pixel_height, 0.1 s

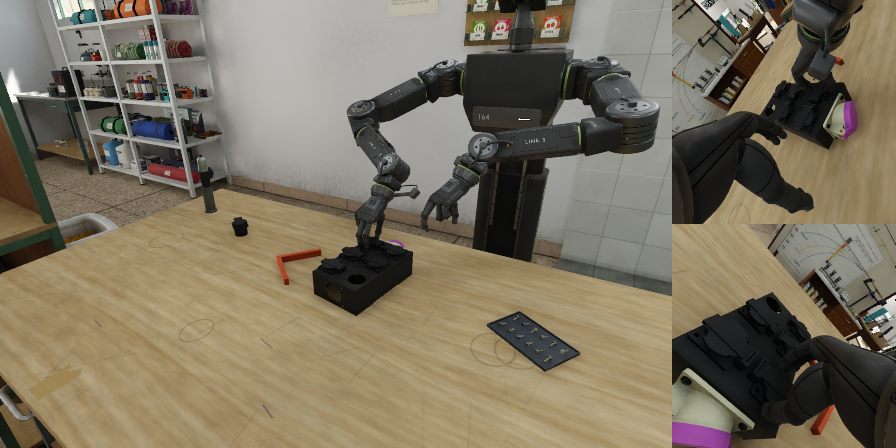R 70 492 954, -9 100 1, -66 -5 -75, 40, tips 13 12 104, 20 66 105, 6 64 105, -9 36 47, -18 35 43. L 240 424 897, 0 100 0, 94 0 34, 71, tips 13 2 104, 20 -81 105, 6 -81 106, -8 -34 55, -18 -33 50. Base. Camera 577, -2 42 91, 100 5 0

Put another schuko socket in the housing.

R369239084500500500503t500498500i500502500m500502500r500500500l500500500 L439222153500500500501t500500500i500500500m500500500r500500499l500500500 B500500500
